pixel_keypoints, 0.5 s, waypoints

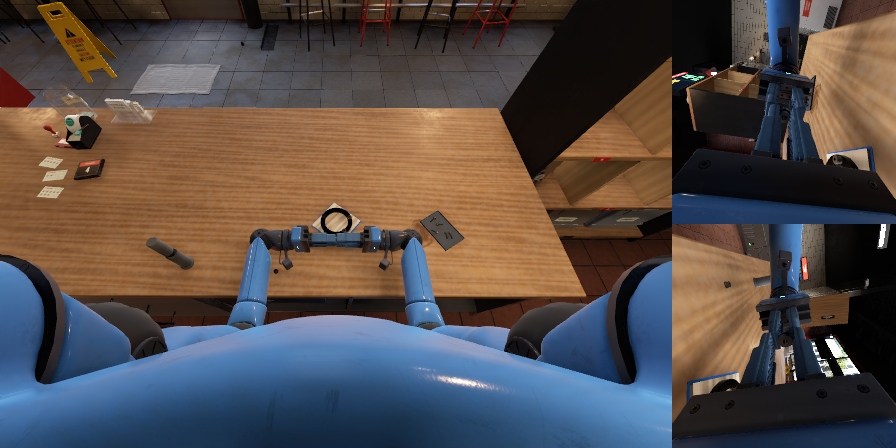R 14 52 773, -100 0 0, 0 -47 -88, 25. L -13 52 772, 100 0 0, 0 47 88, 13. Base. Head 0 62. Camera 846, 0 -47 -88

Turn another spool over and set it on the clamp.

R541523499503525491503519508 L458523500495525494495520505 B500500500 E500501
